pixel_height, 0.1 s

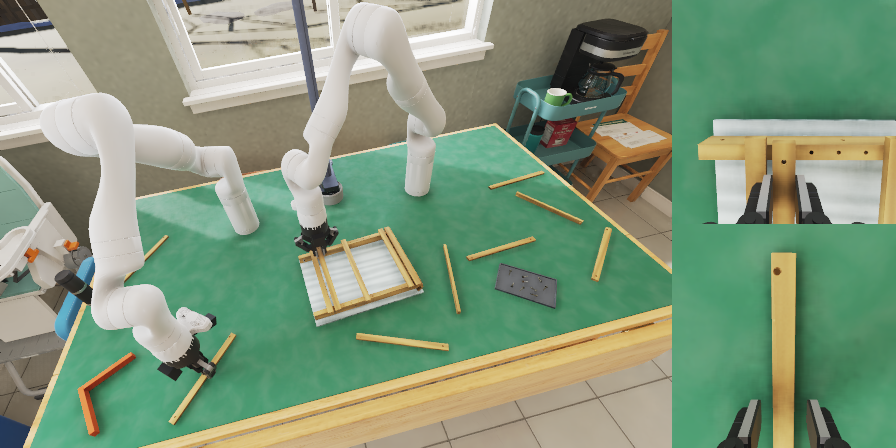R -405 761 266, 0 100 0, 90 0 -43, 33. L -121 720 586, -2 100 5, 96 0 28, 15. Camera 795, -7 72 69, 100 10 0

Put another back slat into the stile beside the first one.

R203367028500500500500 L318249073500500500486
